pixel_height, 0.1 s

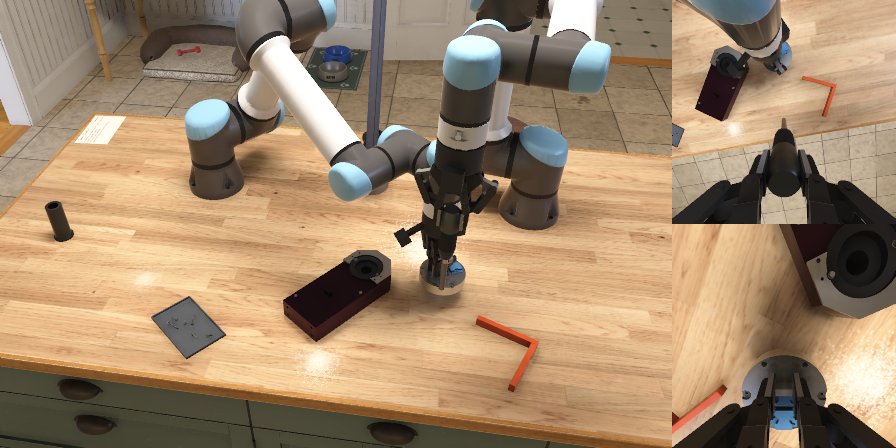R 205 932 991, 0 100 0, -30 0 95, 17. L 187 660 824, 0 100 0, 94 0 -34, 30. Camera 1025, -1 64 77, 100 1 0

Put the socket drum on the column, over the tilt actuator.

R430253123501520500483 L451213366500500500470
